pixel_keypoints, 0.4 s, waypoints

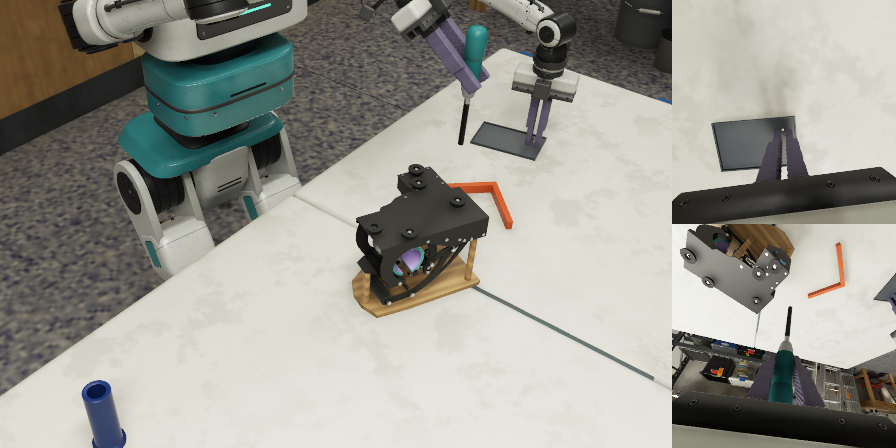R 230 -237 1310, 62 77 18, 47 -55 69, 29. L 437 -188 1764, -2 79 62, 92 26 -30, 8. Base. Camera 971, 2 -78 -63

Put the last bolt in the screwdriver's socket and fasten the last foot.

R595196500635287508640280492 L705301500699375501691371500 B500500500
